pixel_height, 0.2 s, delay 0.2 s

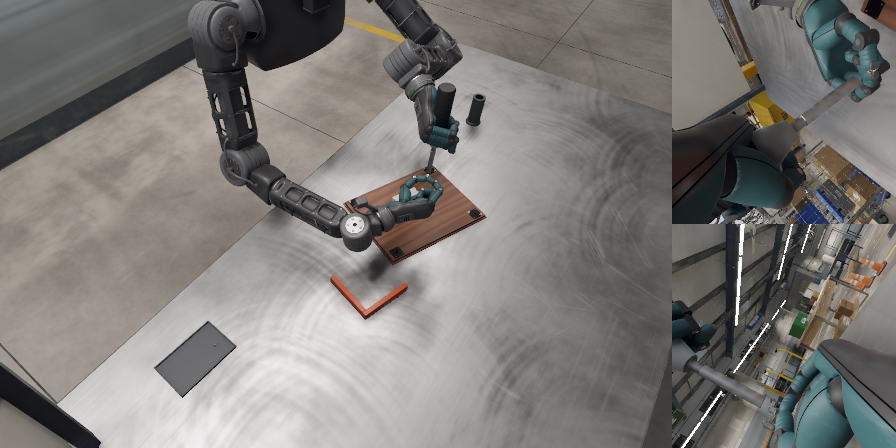R 222 780 809, 42 -24 87, 90 -2 -44, 0, tips 18 39 106, 19 51 108, 7 45 63, -10 44 56. L 272 642 769, 88 22 -41, 46 -31 83, 0, tips 37 -65 102, 20 -35 72, 5 -34 71, -9 -30 68. Base. Camera 962, 0 76 65, 100 0 0

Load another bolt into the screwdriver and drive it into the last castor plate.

R428175183500500500501t501505498i501495497m500500500r500500500 L463142320500508501500t498494497i502491484m500490483r499488480
